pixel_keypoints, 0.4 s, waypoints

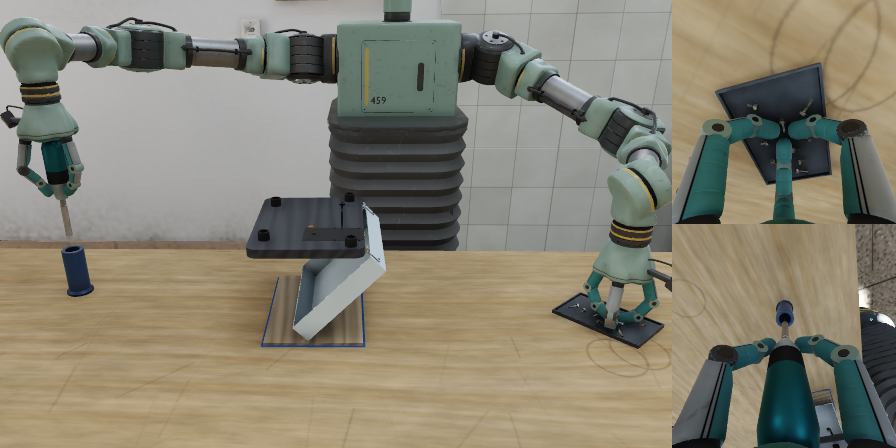R -491 -66 1007, 1 93 37, 79 -23 56, 23, tips 0 -19 146, 19 12 146, -15 10 146. L 469 165 958, 1 93 37, -57 31 -76, 12, tips 0 14 132, 12 -7 132, -12 -7 132. Base. Camera 515, -1 -93 -37

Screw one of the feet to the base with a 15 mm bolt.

R211342500217445505234440496t502523487i466479473m531484477 L786549501772650503775640499t500498499i497502498m503502498 B500499500
